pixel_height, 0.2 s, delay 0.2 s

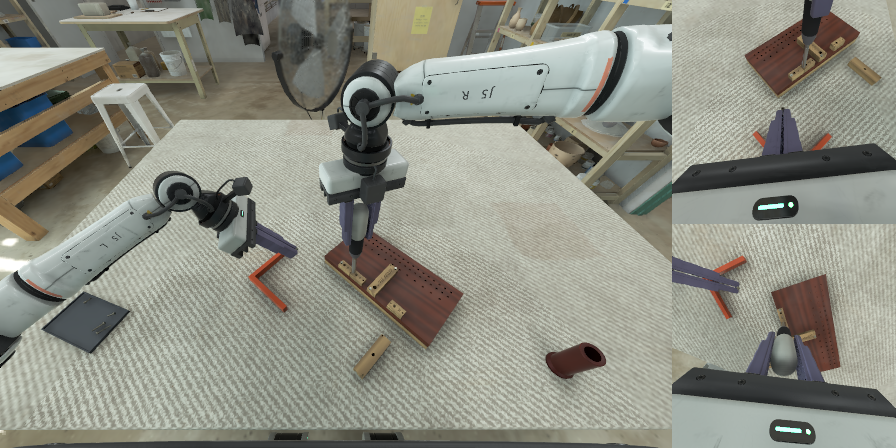R 42 366 302, 0 100 -1, 94 0 34, 34. L -108 461 330, 60 80 10, 24 -5 -97, 2. Base. Head 0 48. Camera 556, 0 74 67, 100 0 0

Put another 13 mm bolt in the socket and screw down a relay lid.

R356234187500500500466 L324239104507505486499
